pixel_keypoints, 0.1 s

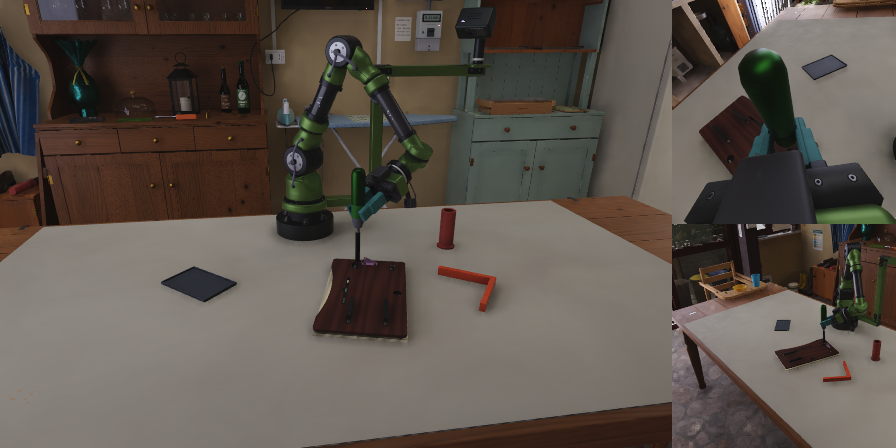R 53 -30 1051, -69 65 -31, -61 -29 73, 32. Camera 507, 0 -93 -36

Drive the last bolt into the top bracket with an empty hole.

R555431500524481511518478489
